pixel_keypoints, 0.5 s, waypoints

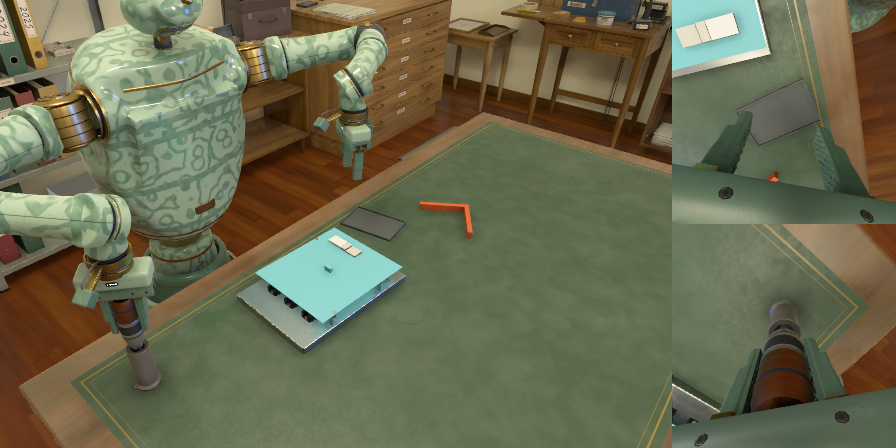R -346 167 869, 0 83 56, -99 9 -13, 38. L 39 -135 1244, 1 82 57, -32 -54 78, 60. Base. Camera 775, -1 -82 -57

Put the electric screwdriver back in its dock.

R278566502310645501280650502 L516346500
